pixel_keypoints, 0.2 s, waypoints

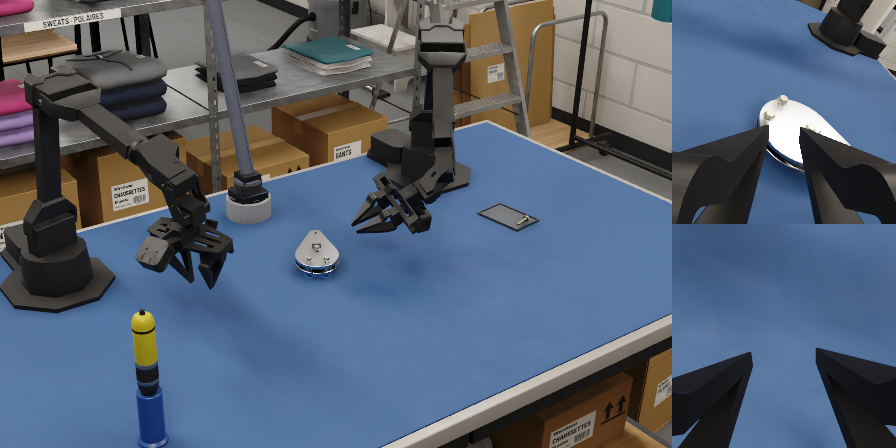R -233 97 1751, 8 81 59, 86 25 -45, 40. L 47 5 2038, -84 54 -6, -45 -64 61, 19. Camera 1016, 1 -89 -45

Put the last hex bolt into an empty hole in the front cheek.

R353499500350576500378590500 L586444507533484506545509509
